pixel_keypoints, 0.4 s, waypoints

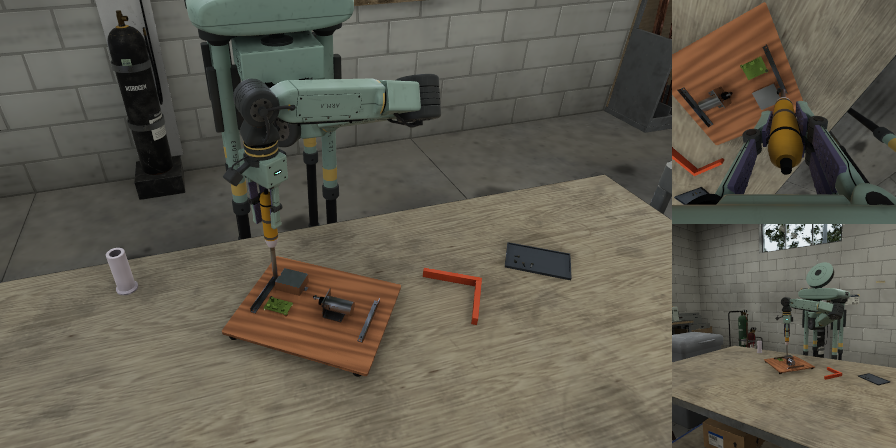R -138 -17 1019, 1 80 60, -72 -41 56, 29. Base. Camera 779, -1 -81 -58

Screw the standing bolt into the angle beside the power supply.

R427412501435489508429484493
